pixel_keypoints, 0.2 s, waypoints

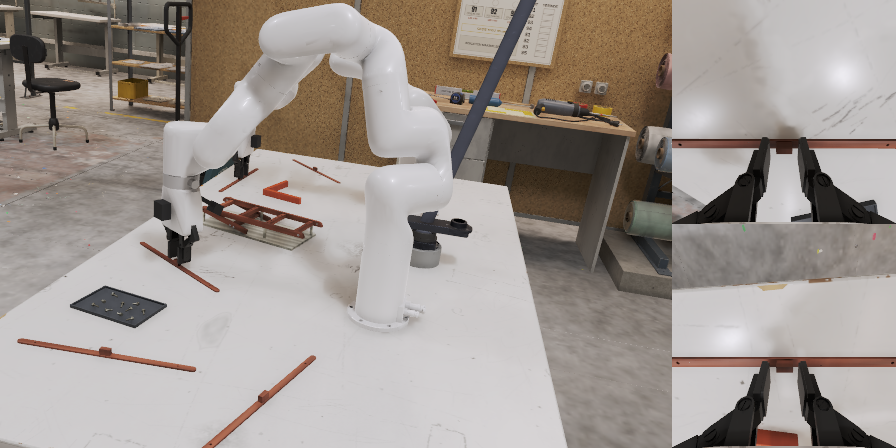R -310 -180 2000, -11 93 34, 26 -31 91, 30. L -346 56 1350, -11 94 34, 72 31 -62, 30. Camera 593, 10 -93 -35

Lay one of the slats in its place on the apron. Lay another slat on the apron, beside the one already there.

R408366501402422501408417501 L345465501351547500337535502
